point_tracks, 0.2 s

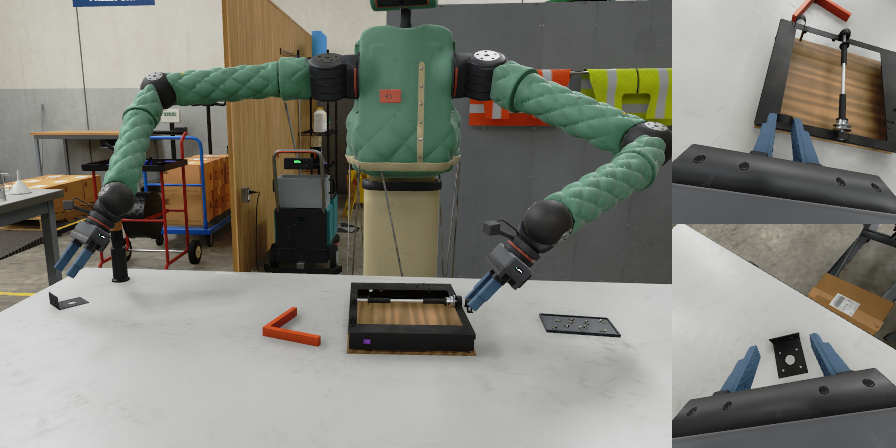R -659 110 1328, -47 83 -30, -70 -15 70, 70. L 275 153 1083, -63 75 20, 5 -21 98, 21. Camera 475, 0 -98 -21
0: (95.0, 227.0, 1.364)
1: (72.1, 271.7, 1.296)
2: (59.0, 264.2, 1.359)
10: (515.0, 255.4, 1.060)
11: (470.9, 296.1, 1.104)
12: (475.1, 303.5, 1.063)

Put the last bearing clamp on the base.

10: (514.6, 261.0, 1.062)
11: (471.7, 303.3, 1.096)
12: (473.7, 307.0, 1.076)
